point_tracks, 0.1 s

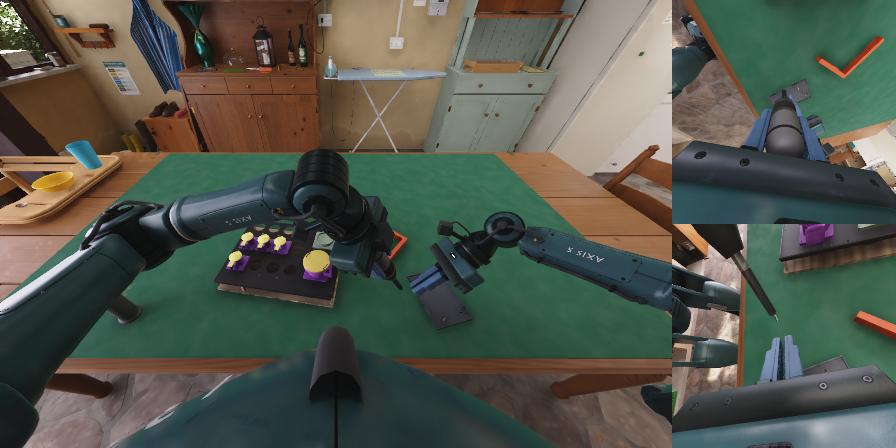R 188 145 513, -67 64 38, -9 -58 81, 5. L 81 68 399, 47 54 70, 33 -84 42, 35. Base. Head 0 44. Camera 543, 0 -72 -70
0: (463.5, 255.8, 0.468)
1: (419.2, 290.8, 0.503)
2: (414.9, 282.1, 0.523)
10: (352.5, 225.3, 0.315)
11: (384.0, 247.1, 0.411)
12: (376.3, 275.4, 0.388)
base: (0.000, 0.000, 0.000)
head: (0.001, 0.769)

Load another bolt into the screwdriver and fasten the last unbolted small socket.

0: (462.5, 253.6, 0.470)
1: (418.9, 288.9, 0.506)
2: (416.2, 280.6, 0.531)
10: (334.7, 206.3, 0.314)
11: (368.2, 236.5, 0.409)
12: (359.0, 258.5, 0.391)
